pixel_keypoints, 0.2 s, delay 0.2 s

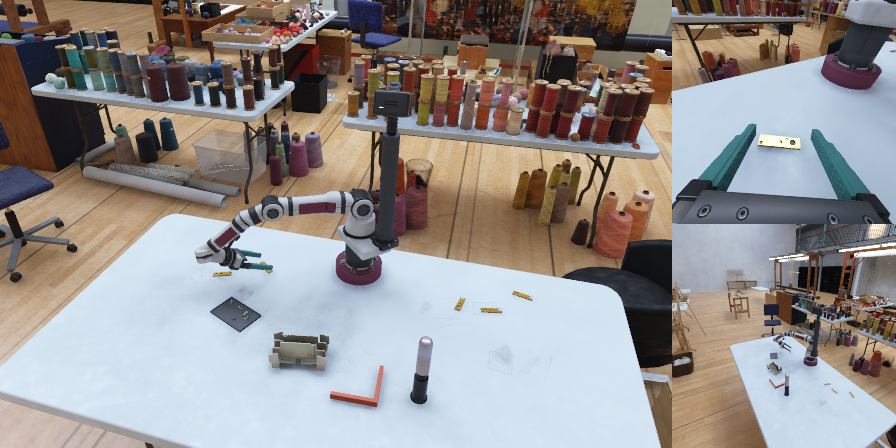R -268 138 1858, 72 15 68, 56 45 -69, 80. Camera 1174, 0 -84 -55

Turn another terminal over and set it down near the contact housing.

R400549501421544501433564501
